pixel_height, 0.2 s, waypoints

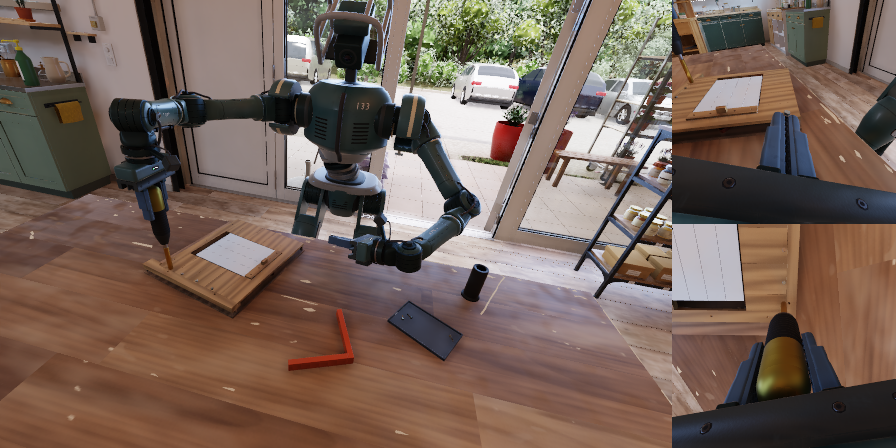R -382 362 616, 0 100 0, -22 0 -98, 36. L 33 462 695, -86 15 48, 51 31 80, 2. Base. Camera 563, 4 51 86, 100 -8 0

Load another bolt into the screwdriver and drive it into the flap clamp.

R155209202500498500464 L333239102500500500498 B500500500
